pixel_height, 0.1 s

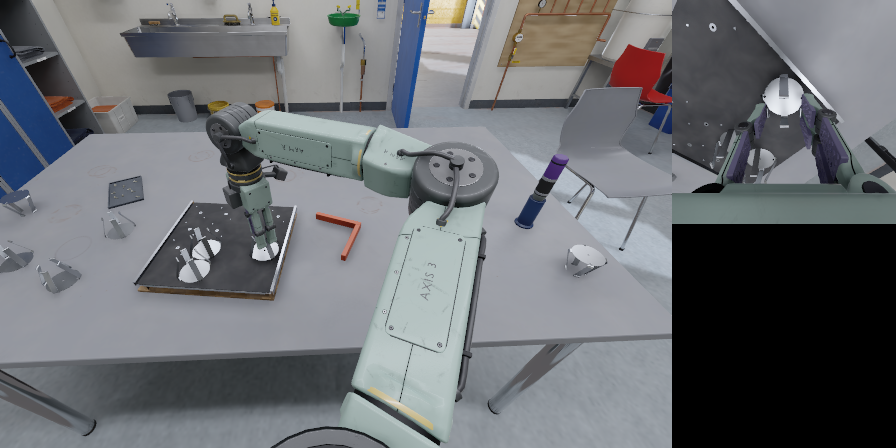R -172 460 481, 0 100 0, 64 0 -76, 43. Base. Camera 557, 0 67 74, 100 0 0

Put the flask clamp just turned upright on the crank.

R259233093500500500494
